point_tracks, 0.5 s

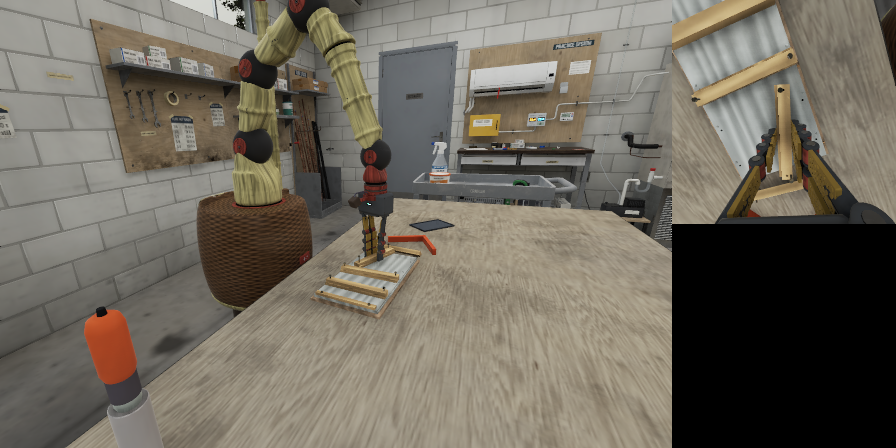R 115 83 884, 3 96 29, -67 -20 72, 22. Base. Camera 1141, -3 -95 -29
0: (374.5, 211.9, 0.848)
1: (379.8, 253.4, 0.869)
2: (368.9, 249.7, 0.899)
base: (0.000, 0.000, 0.000)

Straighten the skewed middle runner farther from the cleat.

0: (374.4, 201.2, 0.835)
1: (378.9, 243.6, 0.856)
2: (369.7, 240.2, 0.885)
